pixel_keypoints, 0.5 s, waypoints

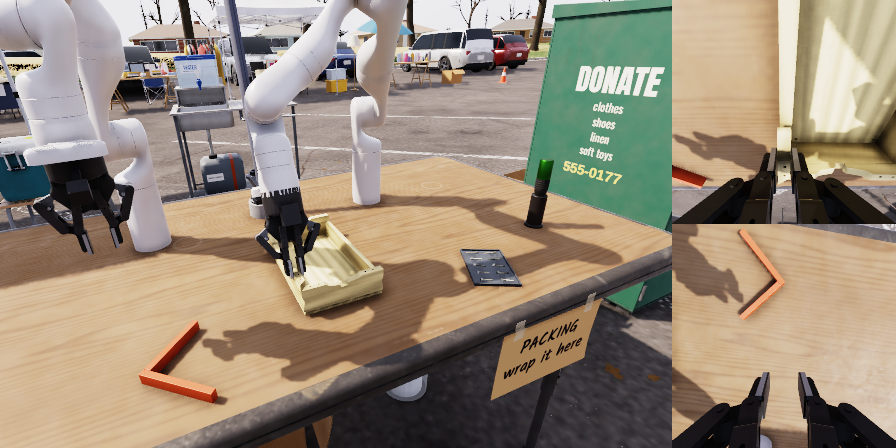R -384 20 594, 4 91 42, -84 25 -47, 31. L -82 79 715, 17 98 13, 92 -20 35, 13. Camera 460, -4 -90 -43

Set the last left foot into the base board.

R240409499 L448473498465562495454565502
